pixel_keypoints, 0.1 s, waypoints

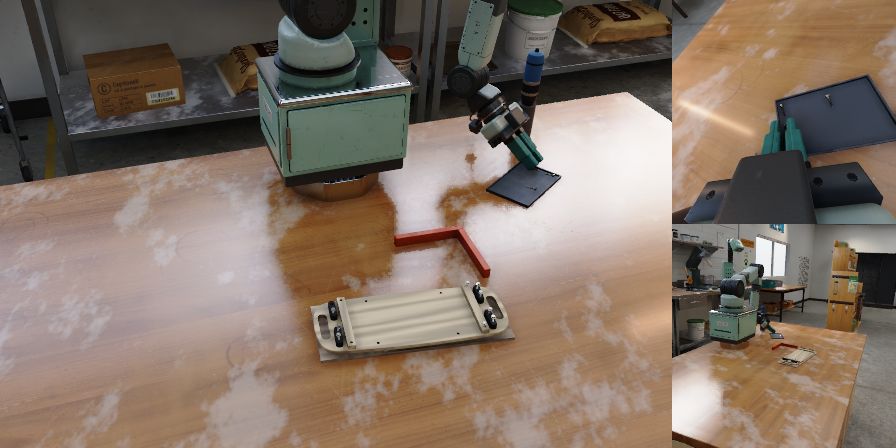R 421 -135 1462, 62 78 1, -66 54 -52, 10. Camera 1541, 0 -81 -59

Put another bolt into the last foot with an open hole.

R661339500698400500691410501
